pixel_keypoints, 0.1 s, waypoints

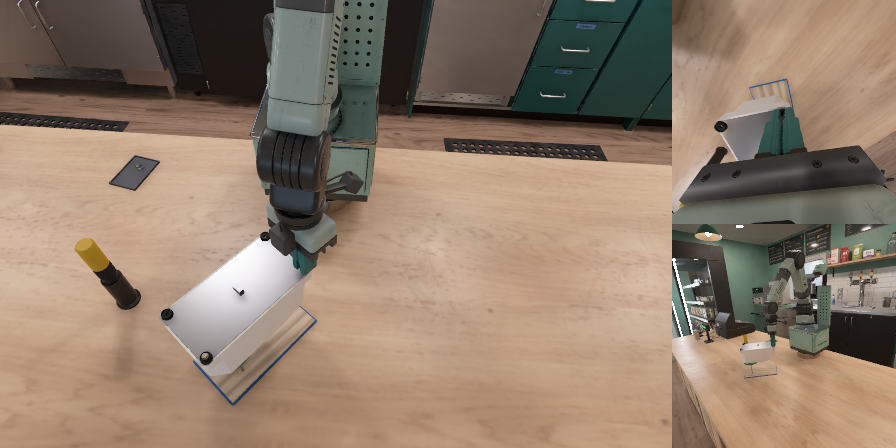R -50 61 642, -1 62 78, 72 55 -43, 6. Camera 756, 1 -63 -78

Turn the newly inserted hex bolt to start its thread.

R464484502465548502471564500
